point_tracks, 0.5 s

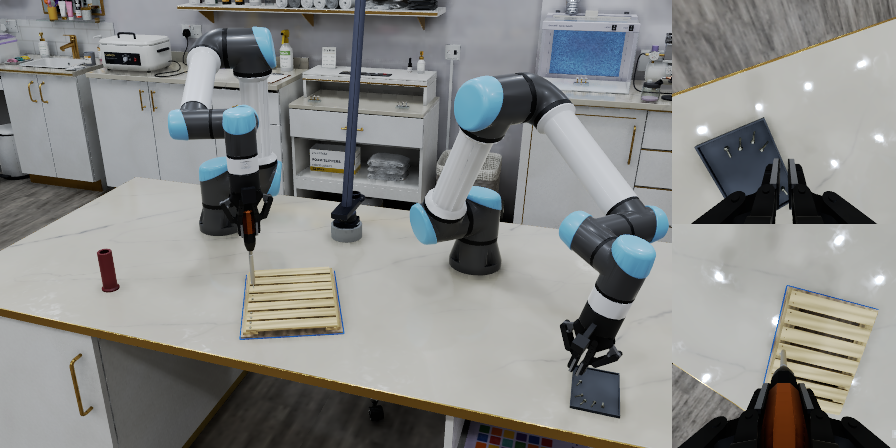R -220 7 1659, 3 92 39, 95 -15 28, 30. L 500 286 1354, -17 84 52, -73 -47 51, 8. Camera 905, -2 -91 -41
0: (243.6, 180.8, 1.612)
1: (237.8, 227.3, 1.652)
2: (257.5, 224.3, 1.666)
10: (600.2, 317.7, 1.292)
11: (571.8, 358.2, 1.361)
12: (584.2, 366.0, 1.347)

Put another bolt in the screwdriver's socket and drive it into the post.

0: (242.9, 183.5, 1.615)
1: (238.7, 229.5, 1.656)
2: (254.9, 227.1, 1.668)
10: (616.0, 330.5, 1.282)
11: (598.7, 378.7, 1.337)
12: (614.0, 382.4, 1.325)
